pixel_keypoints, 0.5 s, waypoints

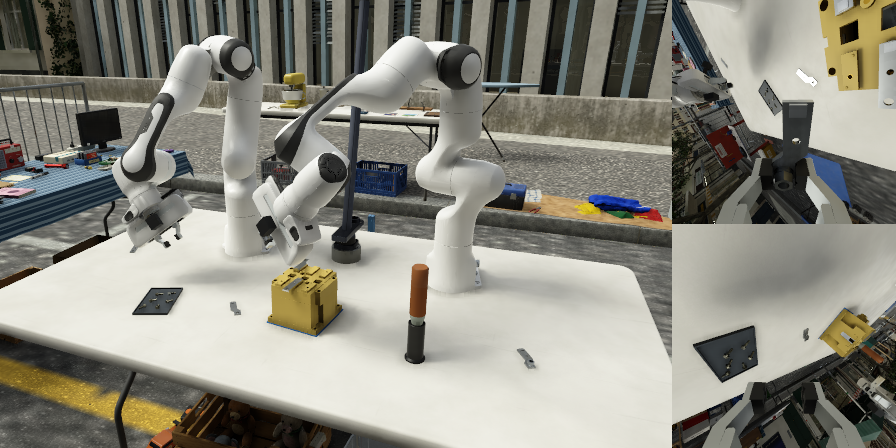R -490 47 1460, 56 82 -6, 82 -57 -7, 30. L -165 32 1172, -57 53 63, 47 84 -28, 17. Camera 689, 0 -94 -35

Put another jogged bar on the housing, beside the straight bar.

R296463579302517596316511598 L441469527436536511427528511
